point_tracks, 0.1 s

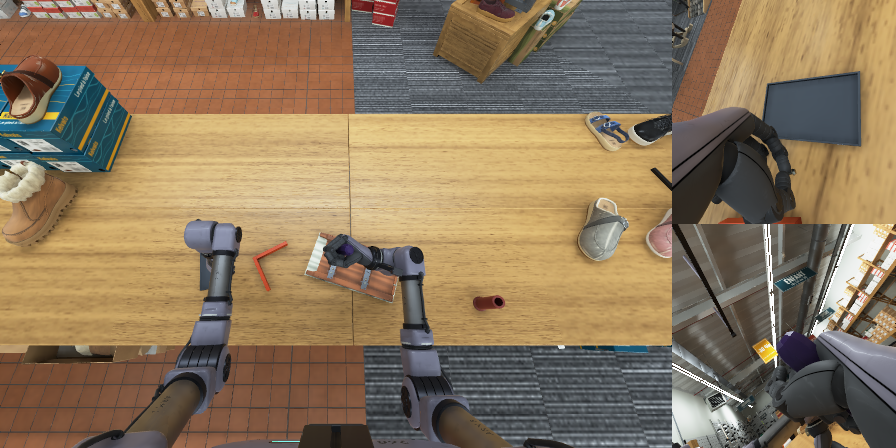R -34 95 597, -83 42 -36, -39 -91 -16, 0, tips 35 64 102, 21 39 66, 5 38 66, -11 34 62, -26 31 59. L -353 126 852, 35 9 93, 53 -84 -12, 0, tips 16 -41 108, 21 -52 109, 5 -44 66, -12 -42 58, -28 -39 53. Base. Head 0 69. Camera 1645, 0 -36 -93
0: (360.2, 240.1, 0.640)
1: (322.7, 265.7, 0.599)
2: (319.4, 258.5, 0.595)
3: (0.035, 0.064, 0.102)
4: (0.021, 0.039, 0.066)
5: (0.005, 0.038, 0.066)
6: (-0.011, 0.034, 0.062)
7: (-0.026, 0.031, 0.059)
10: (204.1, 261.1, 0.740)
11: (234.8, 256.8, 0.851)
12: (232.1, 261.5, 0.853)
13: (0.016, -0.041, 0.108)
14: (0.021, -0.052, 0.109)
15: (0.005, -0.044, 0.066)
16: (-0.012, -0.042, 0.058)
17: (-0.028, -0.039, 0.053)
base: (0.000, 0.000, 0.000)
head: (0.000, 1.200)

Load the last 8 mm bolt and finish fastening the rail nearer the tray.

0: (360.2, 240.0, 0.639)
1: (322.6, 265.6, 0.598)
2: (319.3, 258.4, 0.595)
3: (0.035, 0.065, 0.102)
4: (0.019, 0.046, 0.059)
5: (0.008, 0.047, 0.058)
6: (-0.008, 0.042, 0.054)
7: (-0.025, 0.041, 0.047)
10: (204.8, 260.6, 0.747)
11: (241.0, 256.1, 0.842)
12: (238.5, 260.2, 0.849)
13: (0.016, -0.044, 0.107)
14: (0.021, -0.049, 0.107)
17: (-0.027, -0.039, 0.053)
